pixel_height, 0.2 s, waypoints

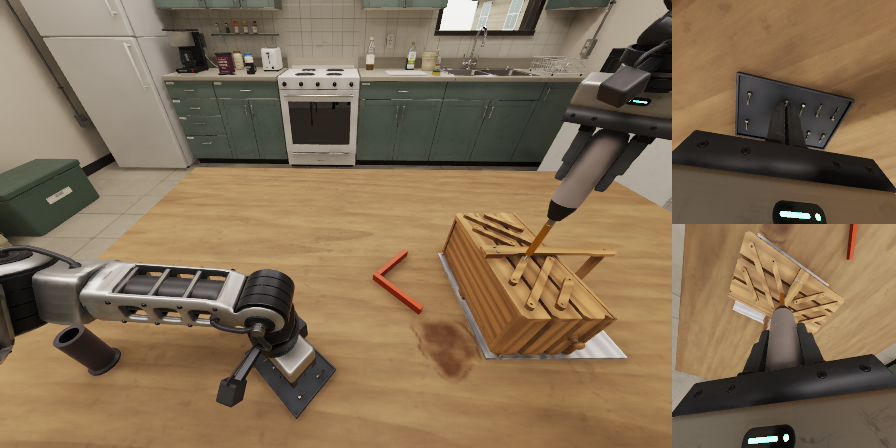R 356 163 316, 9 99 9, -69 0 72, 36. L -87 471 176, 0 100 0, -75 0 66, 2. Base. Camera 486, 0 62 78, 100 0 0

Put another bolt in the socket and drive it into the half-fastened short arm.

R582175321500500500490 L286369016500500500498 B500500500
